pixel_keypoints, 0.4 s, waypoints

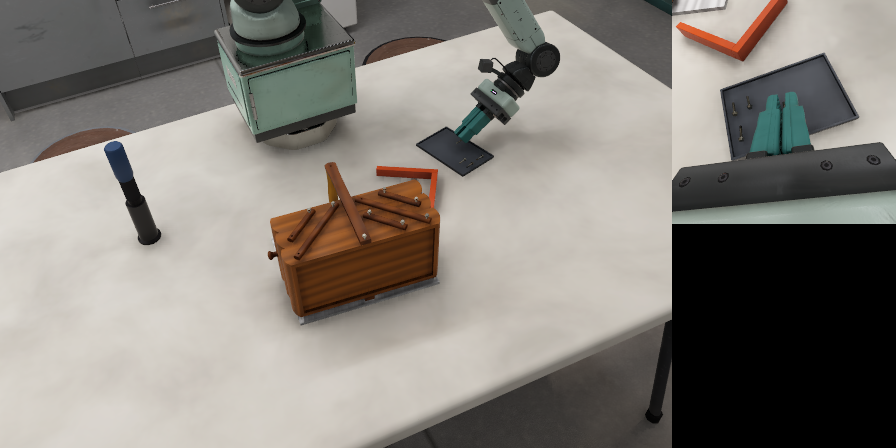R 283 -200 1424, -67 71 20, -45 -61 66, 6. Camera 920, -8 -71 -70

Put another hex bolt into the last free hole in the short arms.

R642307367608381404605372403
